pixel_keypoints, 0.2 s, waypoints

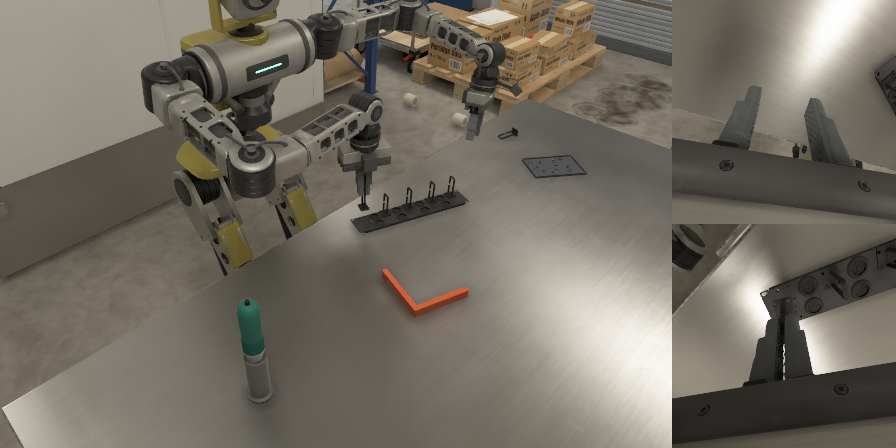R 64 -81 1280, 2 77 64, 96 -19 21, 4. L 373 -247 1494, -9 88 47, -49 38 -79, 41. Base. Camera 1590, 0 -78 -62

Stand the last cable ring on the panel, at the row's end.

R528391512523457510530456510 L651295520644365524645352524 B500500500
